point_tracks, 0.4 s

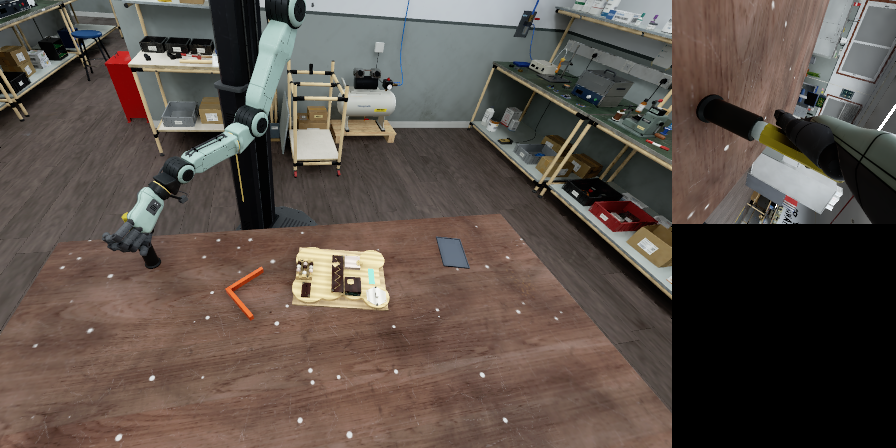R -649 30 892, -91 43 0, 34 73 -60, 0, tips 80 114 95, 30 97 126, 6 101 133, -17 94 127. Base. Camera 1592, 9 -73 -68
0: (150.3, 215.9, 0.892)
1: (113.6, 230.8, 0.898)
2: (112.9, 235.9, 0.887)
3: (0.080, 0.114, 0.095)
4: (0.030, 0.097, 0.126)
5: (0.006, 0.101, 0.133)
6: (-0.017, 0.094, 0.127)
base: (0.000, 0.000, 0.000)

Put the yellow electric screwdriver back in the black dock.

0: (151.3, 216.2, 0.892)
1: (114.5, 231.1, 0.898)
2: (113.9, 236.2, 0.886)
3: (0.079, 0.114, 0.096)
6: (-0.018, 0.095, 0.127)
